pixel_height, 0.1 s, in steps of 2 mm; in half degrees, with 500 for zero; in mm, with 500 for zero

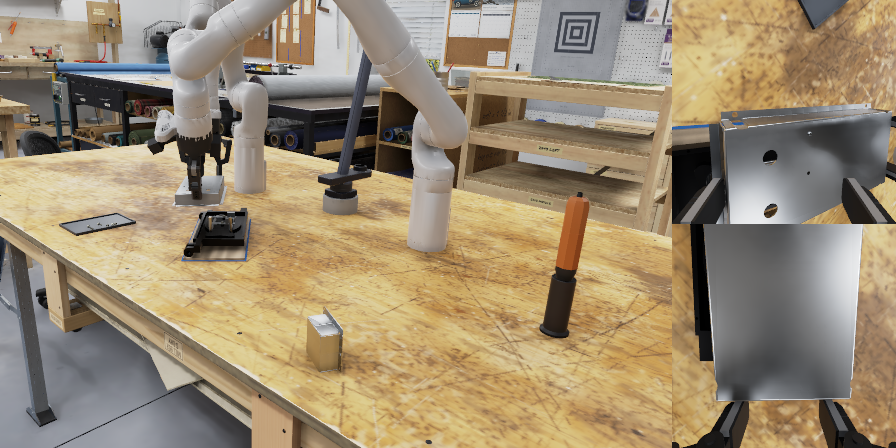R -320 319 1376, 1 100 -6, -99 0 -13, 56. L -298 303 1204, -7 90 44, -14 -44 88, 85. Camera 1203, 1 31 95, 100 -5 0

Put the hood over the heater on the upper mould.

R216172444496502499499 L209182450503505500498
